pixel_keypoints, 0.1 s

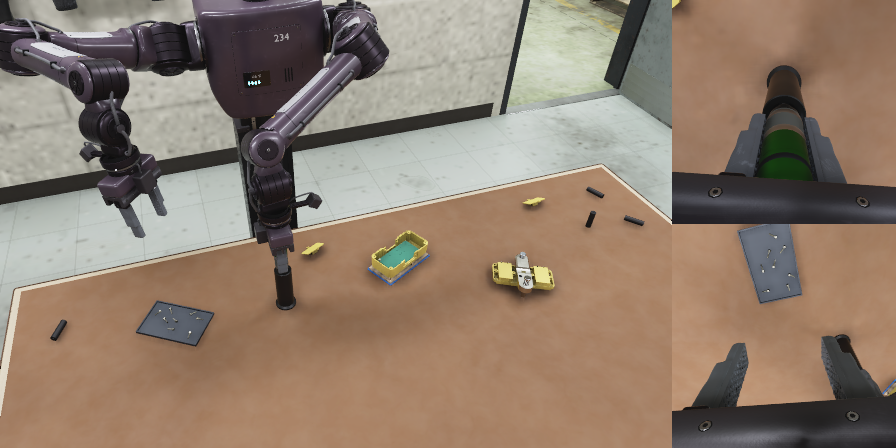R -365 -7 1062, 17 79 59, 38 -61 70, 60. L -122 83 1194, 2 76 65, 30 62 -73, 29. Base. Camera 1736, -1 -76 -65

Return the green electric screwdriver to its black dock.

R290416500 L439495501445561510443551492 B500500500
